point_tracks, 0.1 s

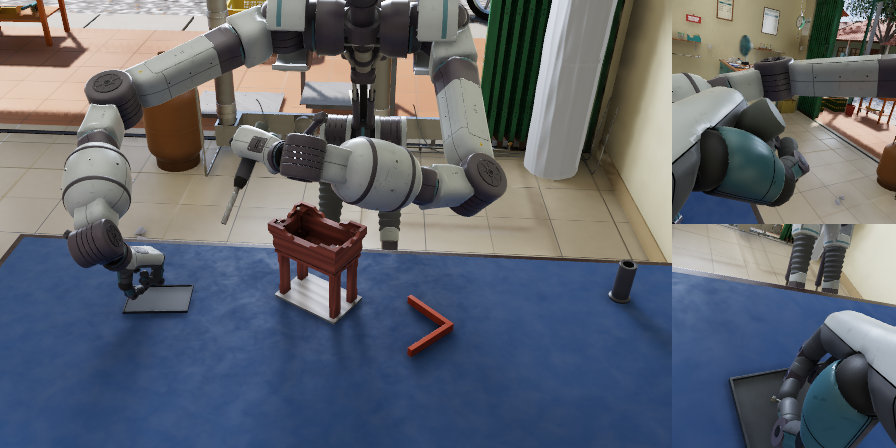R -445 161 1603, -10 80 59, 64 -40 66, 0, tips 25 51 132, 29 67 134, 9 56 79. L -175 -156 1544, -6 15 99, 93 37 0, 0, tips 47 -80 126, 30 -52 80, 7 -50 80. Base. Camera 1803, 0 -83 -55
0: (139.4, 252.0, 1.533)
1: (139.3, 294.4, 1.597)
2: (146.4, 290.3, 1.610)
3: (0.025, 0.051, 0.132)
4: (0.029, 0.067, 0.134)
5: (0.009, 0.056, 0.079)
10: (253.4, 138.9, 1.425)
11: (260.7, 154.9, 1.544)
12: (252.3, 151.6, 1.544)
13: (0.047, -0.080, 0.126)
14: (0.030, -0.052, 0.080)
15: (0.007, -0.050, 0.080)
base: (0.000, 0.000, 0.000)

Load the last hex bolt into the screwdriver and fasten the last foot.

0: (139.4, 251.9, 1.533)
1: (139.3, 294.3, 1.597)
2: (146.4, 290.3, 1.610)
3: (0.026, 0.058, 0.129)
4: (0.030, 0.060, 0.130)
10: (253.5, 138.2, 1.425)
11: (260.7, 154.6, 1.543)
12: (252.4, 151.3, 1.543)
13: (0.043, -0.088, 0.119)
14: (0.031, -0.057, 0.070)
15: (0.008, -0.052, 0.075)
